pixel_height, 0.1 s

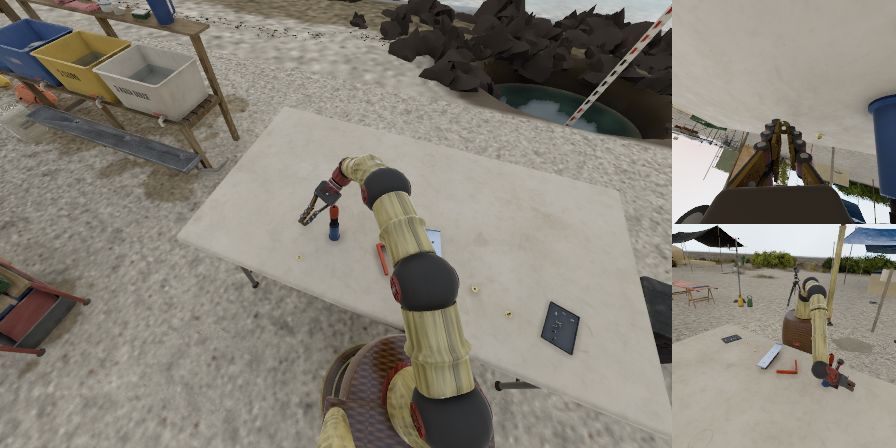R -125 884 567, -64 61 -46, 73 29 -62, 10. Base. Camera 941, 0 85 53, 100 0 0

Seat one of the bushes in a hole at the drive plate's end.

R310218049495506517499
